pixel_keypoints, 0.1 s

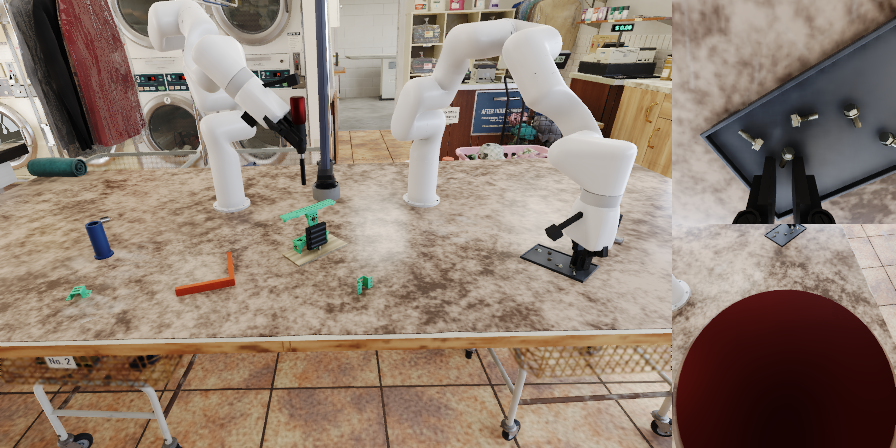R -100 -213 899, 72 66 21, -14 45 -88, 30. L 587 83 902, 3 89 45, -15 -44 89, 12. Camera 525, -3 -89 -45

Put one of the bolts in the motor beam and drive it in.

R419311500458364485456367514 L756484501739547497747555504
